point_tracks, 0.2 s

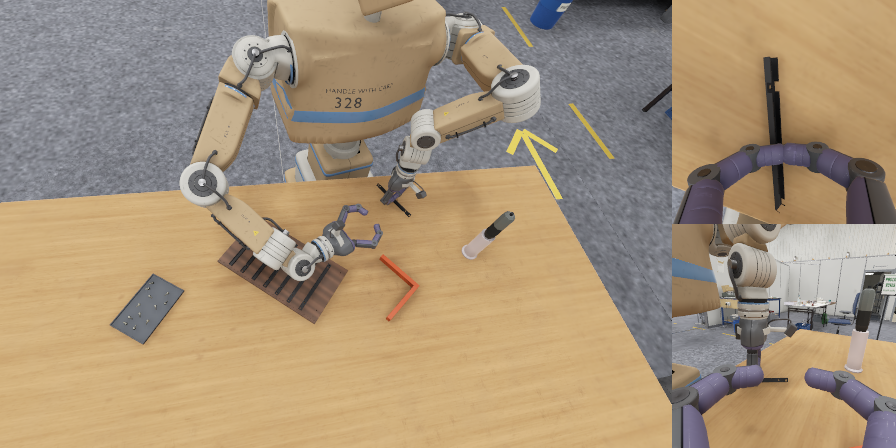R 97 -16 882, 80 -47 38, 59 74 -33, 34, tips 0 -25 131, 0 25 131. L 177 -75 1073, -12 49 86, -75 52 -40, 0, tips 0 5 129, 0 -5 129. Base. Camera 1637, 12 -49 -86
0: (335.5, 239.3, 0.837)
1: (365.9, 209.5, 0.891)
2: (378.8, 224.6, 0.873)
3: (0.000, -0.025, 0.131)
4: (0.000, 0.025, 0.131)
10: (401.8, 176.4, 0.969)
11: (388.6, 200.9, 1.069)
12: (393.0, 197.8, 1.077)
13: (0.000, 0.005, 0.129)
14: (0.000, -0.005, 0.129)
base: (0.000, 0.000, 0.000)

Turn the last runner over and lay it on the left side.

0: (335.6, 239.3, 0.837)
1: (366.0, 209.6, 0.891)
2: (378.8, 224.7, 0.873)
10: (403.5, 174.7, 0.968)
11: (390.3, 199.4, 1.068)
12: (394.6, 196.2, 1.076)
13: (0.000, 0.001, 0.127)
14: (0.000, 0.001, 0.126)
